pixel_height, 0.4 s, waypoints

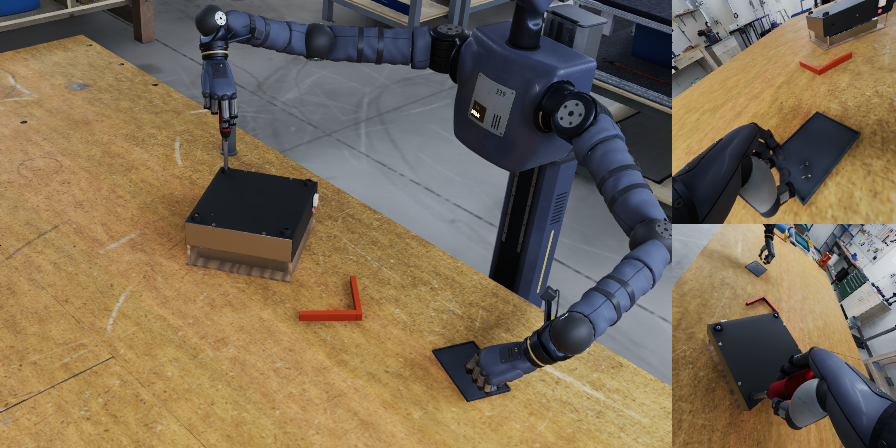R -198 896 1779, -3 99 10, 29 10 -95, 22, tips 15 31 123, 23 67 125, 6 68 125, -10 42 56, -22 42 51. L 365 1123 1194, 0 96 28, 100 0 0, 3, tips 18 -34 106, 18 -60 108, 6 -43 74, -10 -40 66, -21 -39 59. Base. Camera 1152, 4 55 84, 100 -6 0

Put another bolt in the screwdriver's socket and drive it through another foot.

R225119253500500500485t503531486i498485495m500486494r500500500l501499501 L488379029t500501501i500500500m500500500l500500500 B500500500
